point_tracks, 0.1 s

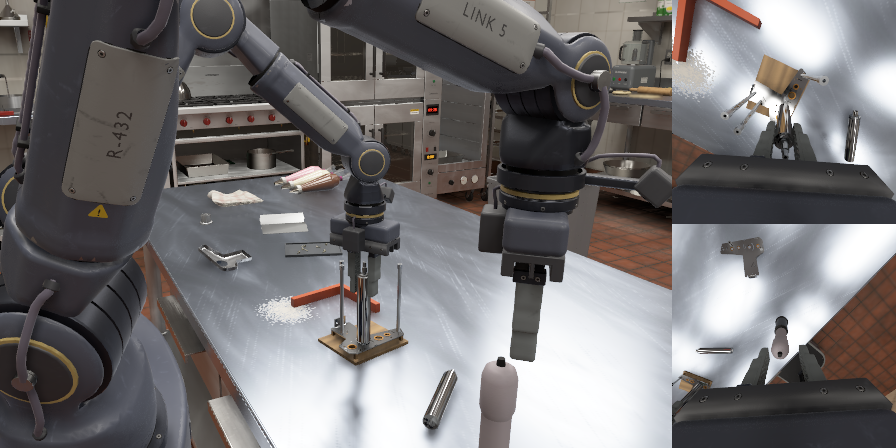R 170 98 531, 0 96 29, -32 28 -91, 42. L 48 108 1014, 0 96 29, 83 16 -53, 24. Base. Camera 529, 0 -96 -30
0: (536.5, 203.0, 0.496)
1: (524.1, 317.3, 0.559)
2: (522.1, 347.8, 0.503)
10: (363.7, 218.8, 0.979)
11: (374.0, 288.5, 1.002)
12: (352.1, 283.0, 1.026)
base: (0.000, 0.000, 0.000)

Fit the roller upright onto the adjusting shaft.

0: (536.4, 202.6, 0.496)
1: (524.0, 316.8, 0.559)
2: (522.1, 347.3, 0.503)
10: (363.9, 220.3, 0.980)
11: (377.9, 290.9, 0.999)
12: (348.5, 283.4, 1.030)
